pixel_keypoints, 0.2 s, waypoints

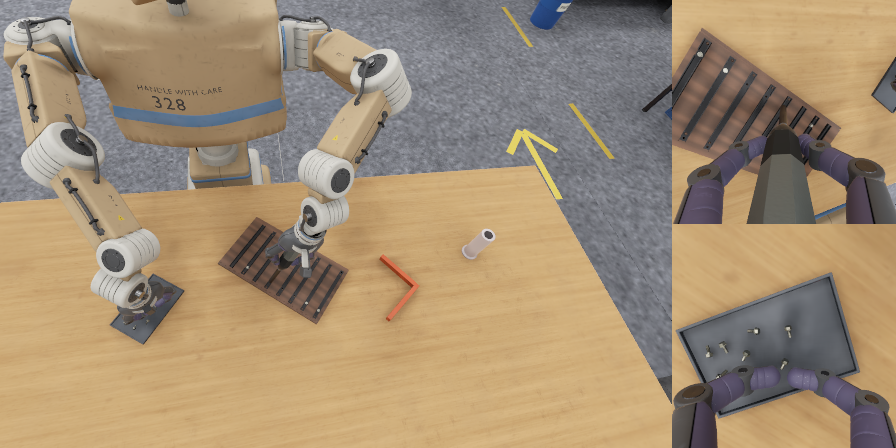R -439 203 822, -21 40 89, 74 -54 41, 5, tips 0 -11 130, 0 10 130. L -119 87 791, -42 47 78, -90 -8 -43, 23, tips 0 19 145, 0 -21 146. Base. Camera 1637, 12 -49 -86

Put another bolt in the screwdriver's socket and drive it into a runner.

R305608501314630499327617502t500500499i500500500 L481518504452550498462551492t500477489i500535482 B500500501
